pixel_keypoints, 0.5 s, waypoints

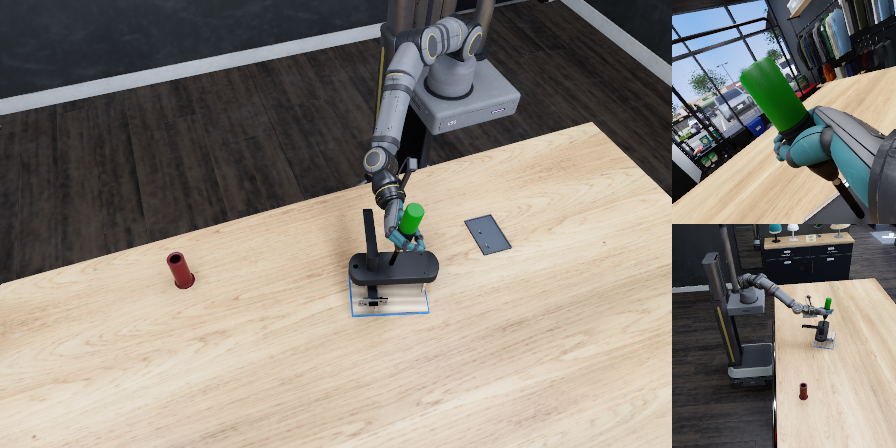R 174 45 1010, 74 65 -18, -63 58 -52, 0, tips 14 42 100, 19 49 103, 5 34 101. Base. Camera 1789, 0 -62 -79

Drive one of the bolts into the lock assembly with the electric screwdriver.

R534472511582519502576528502t491510495i500495498m501503503 B500501500
